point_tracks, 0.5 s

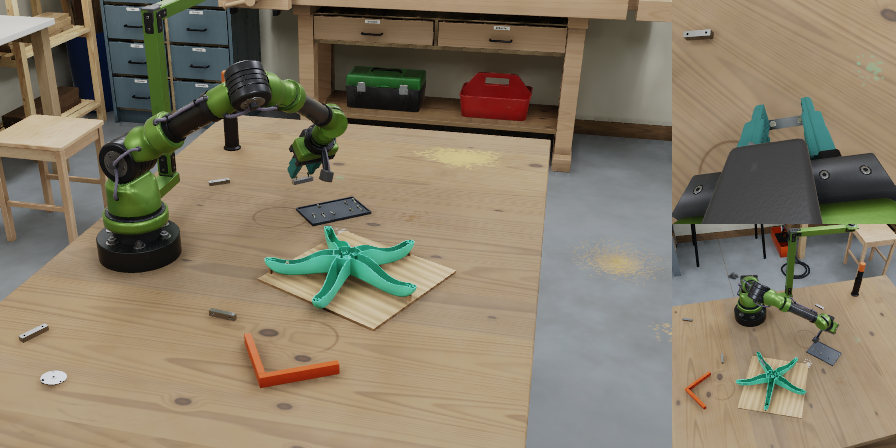R -81 -129 1955, -32 42 85, 87 -22 44, 38. Camera 809, -1 -90 -44
0: (316.2, 142.8, 1.853)
1: (289.6, 170.6, 1.942)
2: (311.5, 165.9, 1.967)

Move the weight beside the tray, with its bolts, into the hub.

0: (330.7, 135.7, 1.755)
1: (308.1, 162.6, 1.855)
2: (331.5, 160.5, 1.870)
